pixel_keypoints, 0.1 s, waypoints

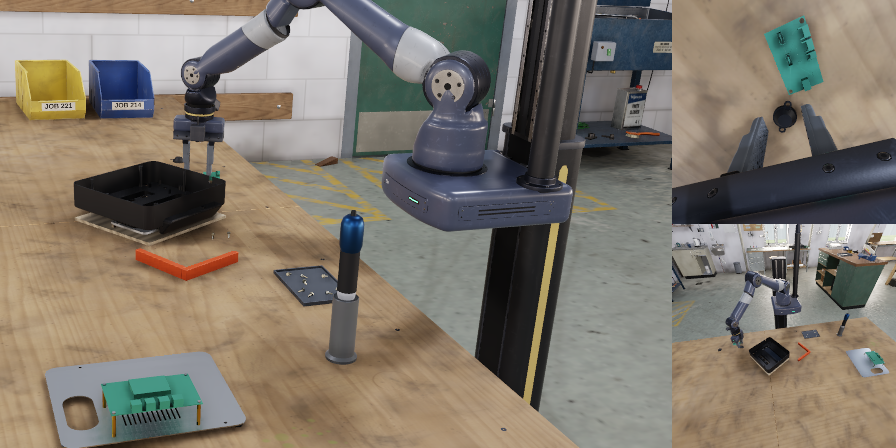R -317 -126 2176, -8 94 33, 100 6 6, 39. Base. Camera 664, 8 -94 -33

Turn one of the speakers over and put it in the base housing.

R364342500349417500375419500 B500500500
